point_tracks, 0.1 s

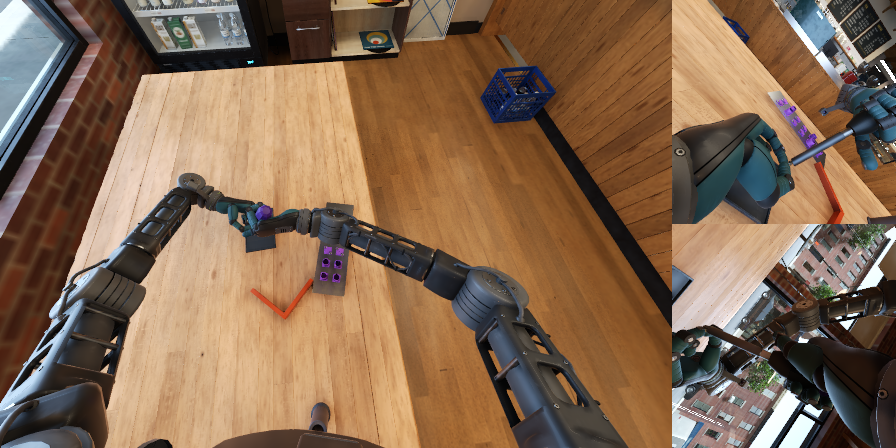R -222 -51 569, -74 -66 15, -65 64 -41, 0, tips 66 95 79, 21 30 72, 5 27 64, -12 29 62. L -248 21 696, 48 87 -13, -80 37 -48, 0, tips 19 -39 106, 20 -51 108, 7 -45 63, -10 -43 56. Base. Head 7 66. Camera 711, 0 -41 -91
0: (279.4, 234.6, 0.551)
1: (248.6, 200.0, 0.573)
2: (242.0, 204.9, 0.565)
3: (0.066, 0.095, 0.079)
4: (0.021, 0.030, 0.072)
5: (0.005, 0.027, 0.064)
6: (-0.012, 0.029, 0.062)
10: (236.4, 196.3, 0.712)
11: (250.0, 231.3, 0.691)
12: (256.4, 228.8, 0.701)
13: (0.019, -0.039, 0.106)
14: (0.020, -0.051, 0.108)
15: (0.007, -0.045, 0.063)
16: (-0.010, -0.043, 0.056)
base: (0.000, 0.000, 0.000)
head: (0.122, 1.144)

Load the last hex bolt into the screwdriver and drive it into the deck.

0: (279.2, 234.3, 0.551)
1: (248.5, 199.8, 0.573)
2: (241.9, 204.7, 0.565)
3: (0.064, 0.096, 0.079)
4: (0.021, 0.030, 0.067)
5: (0.005, 0.030, 0.060)
6: (-0.012, 0.032, 0.057)
10: (236.4, 196.3, 0.712)
11: (250.0, 231.3, 0.691)
12: (256.3, 228.8, 0.701)
13: (0.019, -0.044, 0.103)
14: (0.020, -0.047, 0.105)
15: (0.007, -0.045, 0.064)
